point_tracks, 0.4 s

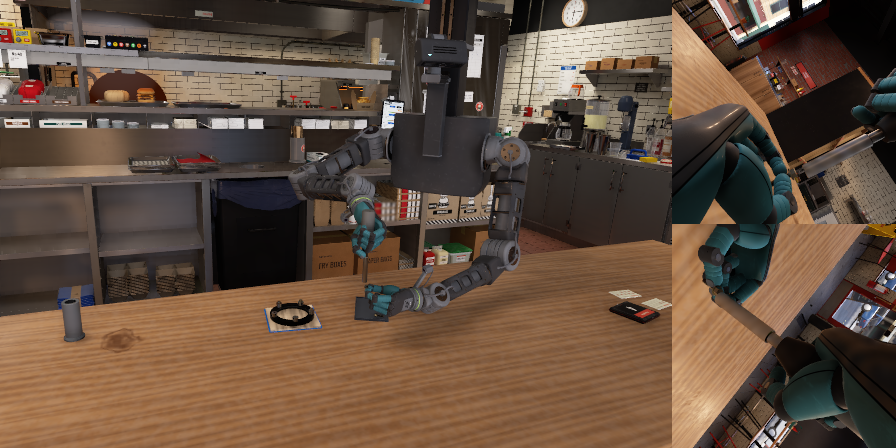R 49 58 1173, -48 46 -74, 84 49 -24, 0, tips 37 65 102, 20 36 71, 5 37 70, -9 33 65. L 70 171 1262, -97 -25 6, 13 -26 96, 0, tips 18 -41 105, 19 -54 107, 6 -45 63, -11 -43 56. Base. Camera 623, 3 -96 -27
0: (376.4, 224.1, 1.262)
1: (351.8, 245.2, 1.176)
2: (358.9, 249.4, 1.171)
3: (0.037, 0.065, 0.102)
4: (0.020, 0.036, 0.071)
5: (0.005, 0.037, 0.070)
6: (-0.009, 0.033, 0.065)
10: (407.2, 301.0, 1.254)
11: (362.2, 287.7, 1.271)
12: (361.6, 290.7, 1.252)
13: (0.018, -0.041, 0.105)
14: (0.019, -0.054, 0.107)
15: (0.006, -0.045, 0.063)
16: (-0.011, -0.043, 0.056)
base: (0.000, 0.000, 0.000)

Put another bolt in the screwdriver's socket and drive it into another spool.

0: (377.2, 224.0, 1.261)
1: (351.5, 245.2, 1.176)
2: (358.5, 249.4, 1.171)
3: (0.034, 0.074, 0.097)
4: (0.022, 0.045, 0.054)
5: (0.007, 0.043, 0.050)
6: (-0.010, 0.042, 0.045)
10: (407.2, 301.0, 1.254)
11: (362.1, 287.7, 1.271)
12: (361.6, 290.6, 1.252)
13: (0.020, -0.057, 0.095)
14: (0.023, -0.039, 0.095)
15: (0.006, -0.044, 0.063)
16: (-0.011, -0.042, 0.056)
